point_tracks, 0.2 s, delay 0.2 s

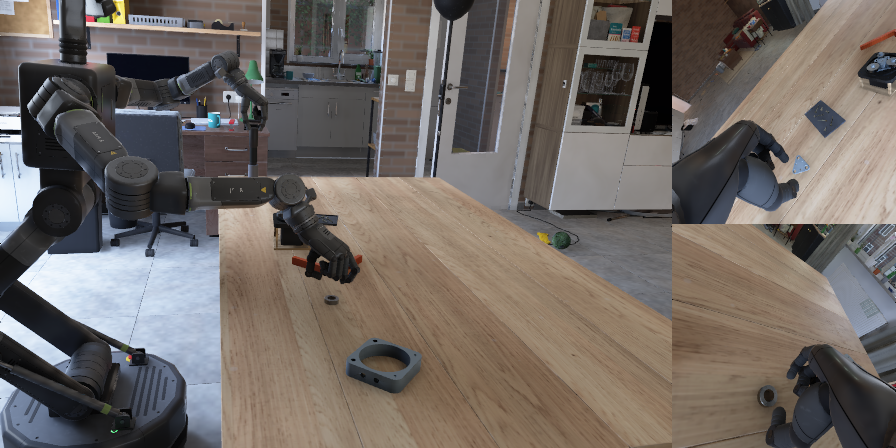R -12 130 1195, -6 95 31, 95 15 -28, 25, tips 17 19 106, 16 74 107, 7 43 74, -10 40 66, -21 39 59. L -268 -321 1806, -6 95 31, -99 -10 12, 13, tips 15 -27 124, 16 -68 126, 6 -43 74, -10 -40 66, -21 -39 60. Base. Camera 536, 5 -95 -31
0: (332.3, 230.5, 1.158)
1: (319.8, 280.7, 1.202)
2: (339.1, 284.3, 1.189)
3: (0.017, 0.019, 0.106)
4: (0.016, 0.074, 0.107)
5: (0.007, 0.043, 0.074)
6: (-0.010, 0.040, 0.066)
7: (-0.021, 0.039, 0.059)
10: (254.2, 88.3, 1.769)
11: (248.9, 125.2, 1.808)
12: (258.6, 126.0, 1.804)
13: (0.015, -0.027, 0.124)
14: (0.016, -0.068, 0.126)
15: (0.006, -0.043, 0.074)
16: (-0.010, -0.040, 0.066)
17: (-0.021, -0.039, 0.060)
base: (0.000, 0.000, 0.000)

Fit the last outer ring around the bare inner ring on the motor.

0: (332.4, 241.4, 1.163)
1: (319.8, 290.9, 1.206)
2: (339.1, 294.9, 1.193)
4: (0.017, 0.075, 0.107)
5: (0.007, 0.043, 0.075)
6: (-0.010, 0.040, 0.065)
10: (254.2, 88.3, 1.769)
11: (248.8, 125.2, 1.808)
12: (258.7, 126.0, 1.804)
14: (0.016, -0.067, 0.126)
